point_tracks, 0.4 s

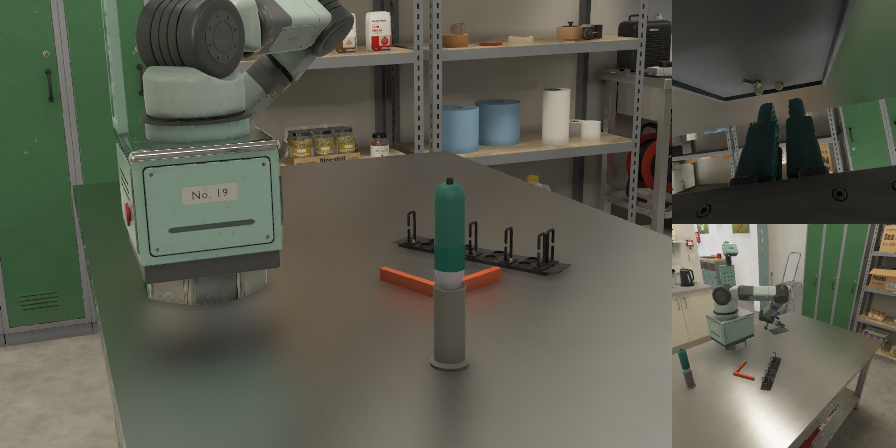R -265 -58 1830, -1 33 94, -100 4 -3, 11. Camera 449, -3 -96 -26
0: (197.8, 172.1, 1.717)
1: (213.2, 194.3, 1.831)
2: (198.0, 194.9, 1.830)

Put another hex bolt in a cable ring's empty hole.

0: (197.0, 177.1, 1.721)
1: (212.9, 198.9, 1.835)
2: (197.8, 199.3, 1.835)
